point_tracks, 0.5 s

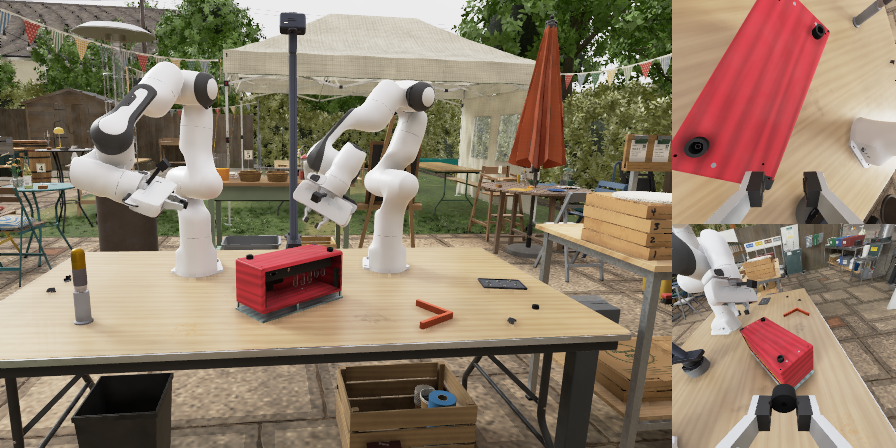R -425 -54 1264, 93 30 19, 7 36 -93, 20. L -75 -7 1483, -51 85 -7, -84 -48 25, 32. Camera 1281, 2 -98 -19
0: (134.5, 189.3, 1.241)
1: (181.0, 200.8, 1.283)
2: (177.4, 205.5, 1.245)
10: (330.8, 188.9, 1.491)
11: (304.8, 216.9, 1.490)
12: (318.2, 224.7, 1.477)

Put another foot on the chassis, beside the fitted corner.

0: (172.9, 198.2, 1.292)
1: (217.8, 199.9, 1.327)
2: (216.0, 206.0, 1.295)
10: (338.1, 194.7, 1.457)
11: (302.7, 211.2, 1.443)
12: (312.8, 224.4, 1.447)
